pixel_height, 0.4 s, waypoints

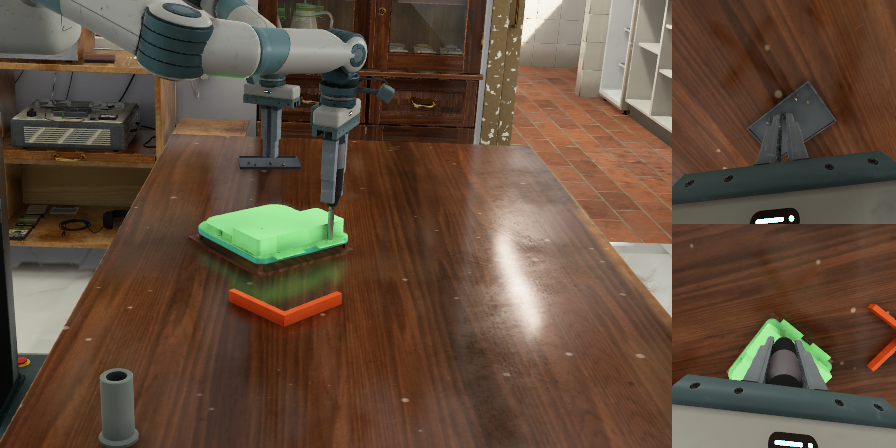R 15 529 1675, -2 100 2, -33 1 -95, 35. L -133 618 2261, 0 100 -1, -93 0 36, 9. Base. Camera 654, 1 33 94, 100 -4 0

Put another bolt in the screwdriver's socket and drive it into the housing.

R331194120502500500490 L270151036500500500501 B500500500
